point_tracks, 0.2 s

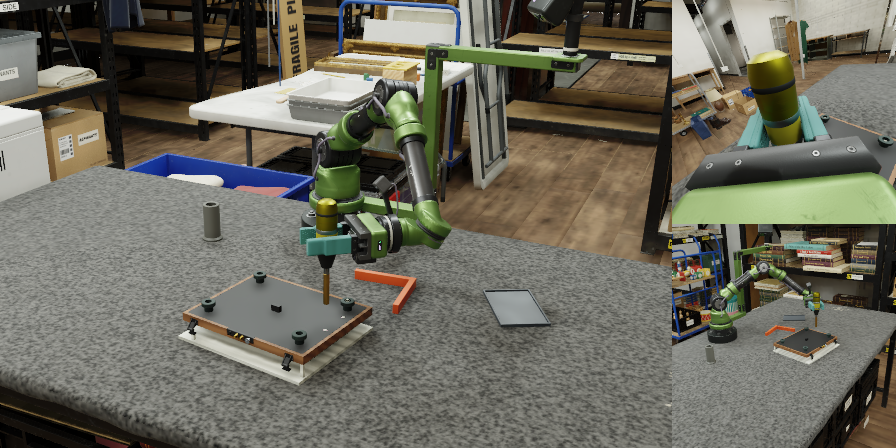R -43 29 1358, -96 9 -25, -27 -35 90, 41. Camera 731, 1 -93 -36
0: (376.8, 233.6, 1.388)
1: (313.8, 247.1, 1.330)
2: (305.1, 233.8, 1.385)

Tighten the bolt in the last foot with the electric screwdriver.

0: (386.8, 228.5, 1.411)
1: (323.9, 240.0, 1.360)
2: (316.9, 229.1, 1.406)
